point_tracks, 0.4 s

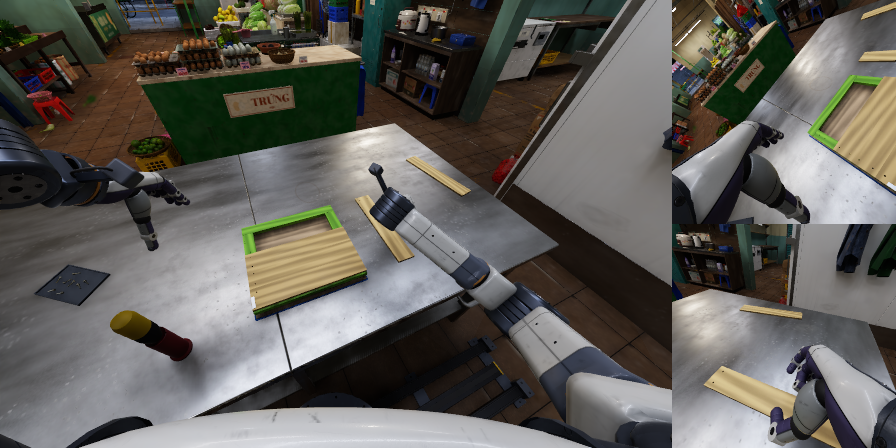R 162 -38 690, -23 21 95, 90 -32 29, 35, tips 15 13 111, 15 81 112, 6 43 74, -10 40 66, -21 39 60. L -329 -7 441, 0 67 74, 0 74 -67, 96, tips 15 12 123, 21 -106 124, 4 -106 125, -13 -107 122, -28 -104 102. Base. Head 0 48. Camera 589, 0 -67 -74
0: (408.5, 198.5, 0.575)
1: (380.0, 213.4, 0.682)
2: (394.8, 208.0, 0.697)
3: (0.015, 0.013, 0.111)
4: (0.015, 0.081, 0.112)
5: (0.006, 0.043, 0.074)
6: (-0.010, 0.040, 0.066)
7: (-0.021, 0.039, 0.060)
10: (125.2, 166.9, 0.352)
11: (151.2, 242.9, 0.402)
12: (181.0, 199.5, 0.480)
13: (0.015, 0.012, 0.123)
14: (0.021, -0.106, 0.124)
15: (0.004, -0.106, 0.125)
16: (-0.013, -0.107, 0.122)
17: (-0.028, -0.104, 0.102)
base: (0.000, 0.000, 0.000)
head: (0.001, 0.837)

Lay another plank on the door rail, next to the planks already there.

0: (408.8, 198.5, 0.576)
1: (380.2, 213.5, 0.682)
2: (395.1, 208.1, 0.698)
6: (-0.010, 0.040, 0.065)
7: (-0.021, 0.039, 0.059)
10: (126.0, 166.7, 0.352)
11: (151.9, 242.6, 0.402)
12: (181.6, 199.3, 0.479)
base: (-0.005, 0.012, -0.033)
